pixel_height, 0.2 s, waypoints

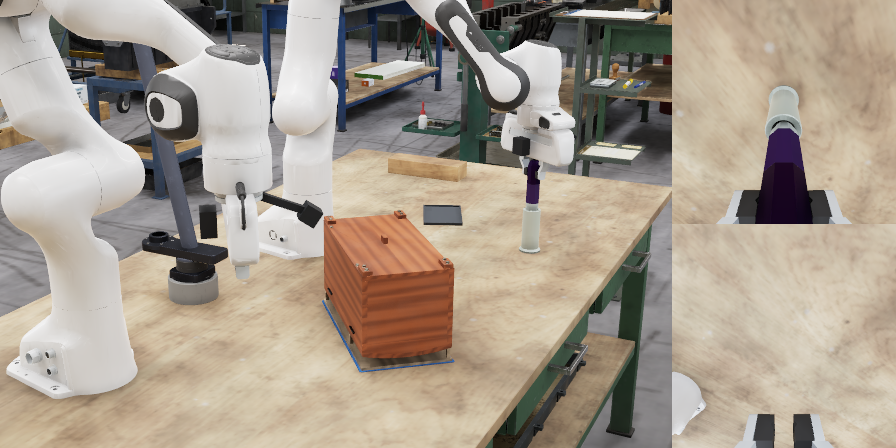R -129 457 1205, 0 100 0, 15 0 -99, 11. L 434 571 2075, -1 100 0, 50 0 -87, 28. Camera 757, 0 32 95, 100 1 0

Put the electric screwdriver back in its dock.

R241264300500500500500 L533172183500500500473
